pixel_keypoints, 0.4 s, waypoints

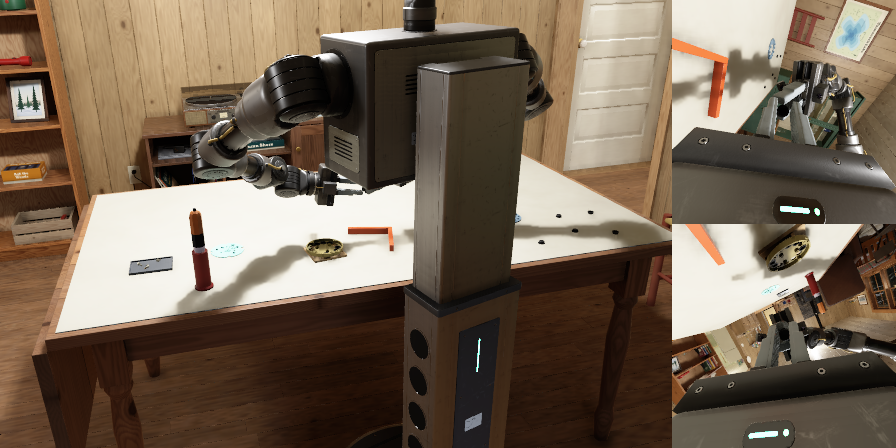R 94 -99 1747, -89 45 -12, 21 17 -96, 15. L 66 -105 1748, 96 6 26, 14 -94 -31, 19. Base. Camera 1509, -3 -92 -39

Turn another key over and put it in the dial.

R568419500530445503534448497 L481439500523436501521451500 B500500500
